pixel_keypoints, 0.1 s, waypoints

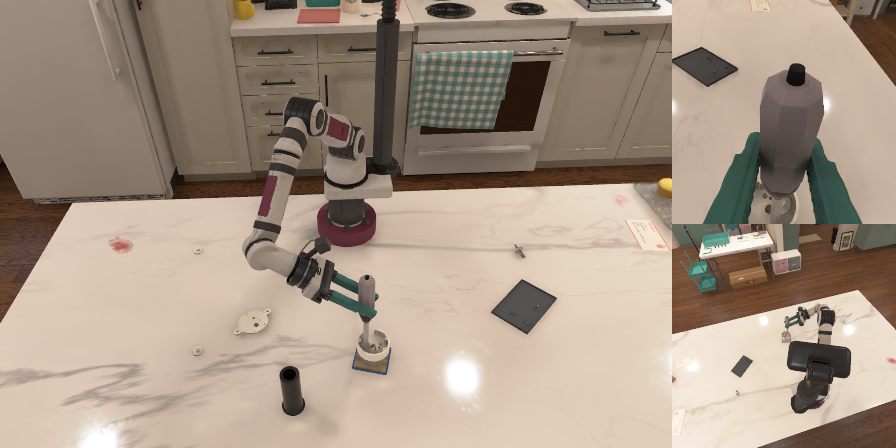R 69 160 1014, 87 45 21, -15 64 -76, 32. Camera 964, -2 -77 -64

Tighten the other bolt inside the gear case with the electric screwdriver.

R481581502535612490533625513
